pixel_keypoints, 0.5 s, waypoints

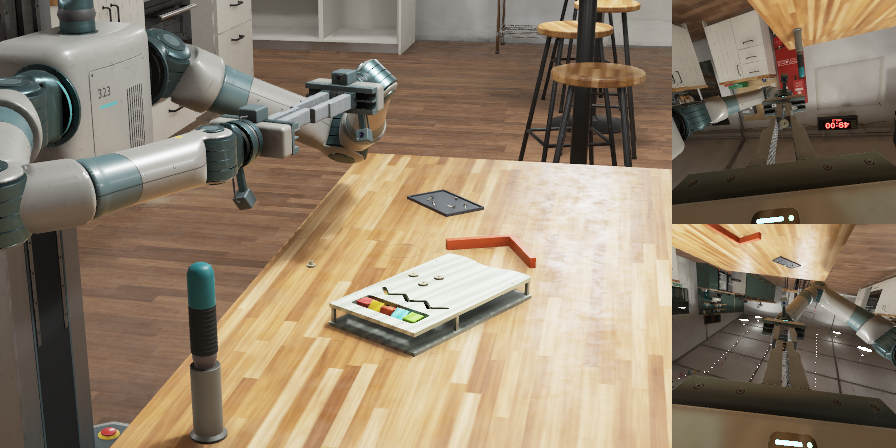R -60 -172 1794, 45 -29 85, -89 -13 43, 7. L -49 -179 1814, -45 29 -84, 89 13 -43, 24. Base. Camera 720, -1 -95 -32

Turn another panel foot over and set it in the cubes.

R425363500467340501457337500 L502312500474335502463333497 B500500500
